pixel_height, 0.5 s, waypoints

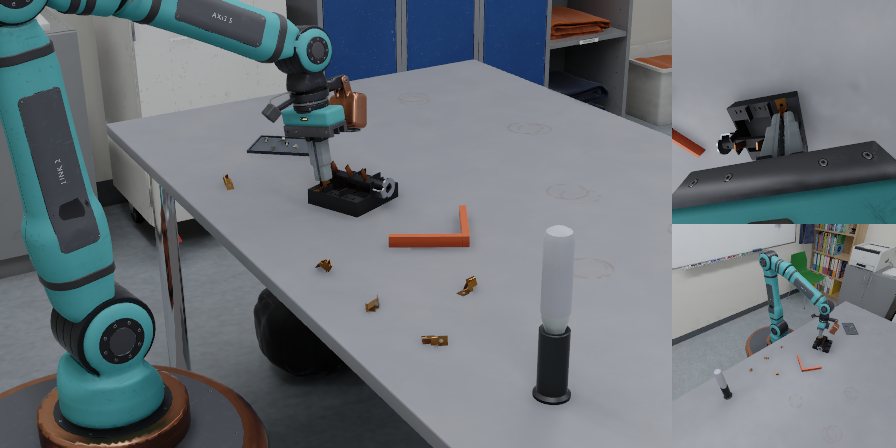R -47 709 1874, 13 99 -11, -76 17 63, 4. Base. Camera 764, -1 40 92, 100 3 0

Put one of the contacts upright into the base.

R324173053512500515501 B500500500
